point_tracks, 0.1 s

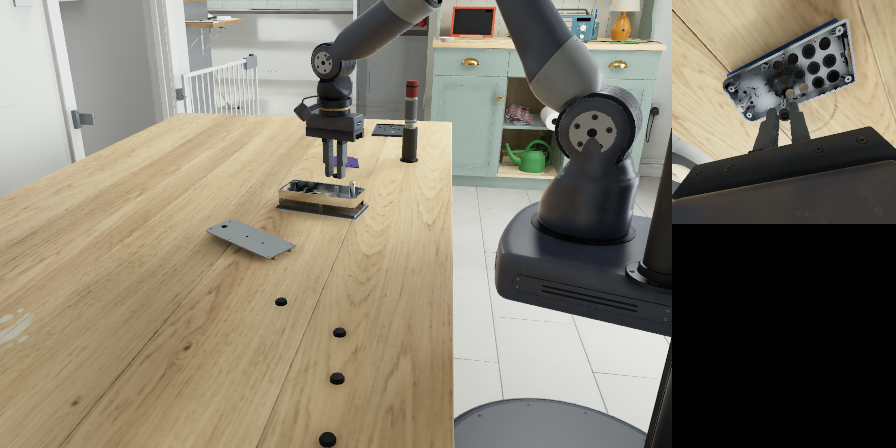R -1 -110 1208, 1 92 38, -87 -18 46, 17. Base. Camera 429, 0 -93 -38
0: (333.5, 112.8, 1.162)
1: (342.1, 171.5, 1.200)
2: (326.6, 169.1, 1.217)
base: (0.000, 0.000, 0.000)

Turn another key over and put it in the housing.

0: (319.8, 117.0, 1.169)
1: (328.0, 175.4, 1.206)
2: (313.6, 172.9, 1.223)
